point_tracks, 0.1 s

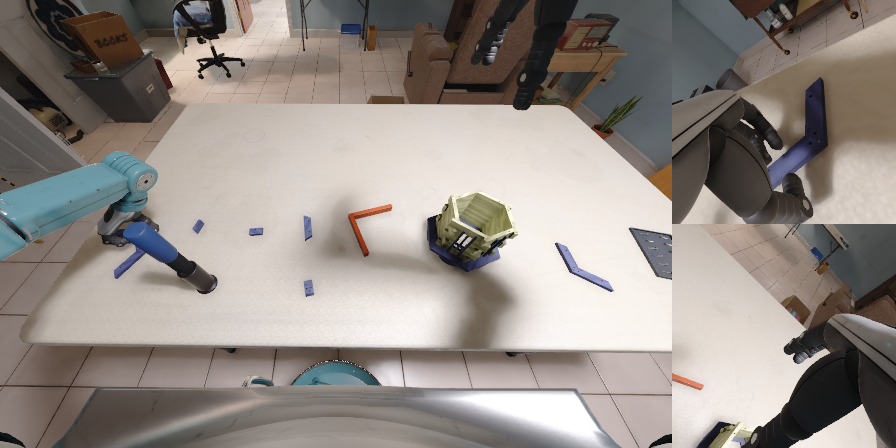R 197 -180 268, 0 57 82, 0 -82 57, 96, tips 15 -12 123, 21 106 124, 4 106 125. L -522 41 600, 0 57 82, 84 -45 31, 18, tips 17 -24 106, 17 -70 108, 6 -43 74. Base. Head 0 55. Camera 525, 0 -57 -82
0: (596.0, -106.7, 0.169)
1: (523.2, 96.1, 0.234)
2: (482.0, 53.3, 0.301)
3: (0.015, -0.012, 0.123)
4: (0.021, 0.106, 0.124)
5: (0.004, 0.106, 0.125)
10: (101.8, 210.6, 0.501)
11: (147.9, 234.9, 0.606)
12: (132.1, 241.5, 0.594)
13: (0.017, -0.024, 0.106)
14: (0.017, -0.070, 0.108)
15: (0.006, -0.043, 0.074)
base: (0.000, 0.000, 0.000)
head: (0.002, 0.961)

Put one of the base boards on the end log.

10: (99.9, 212.5, 0.500)
11: (146.6, 236.5, 0.604)
12: (130.6, 243.2, 0.592)
14: (0.016, -0.070, 0.107)
base: (0.000, 0.000, -0.001)
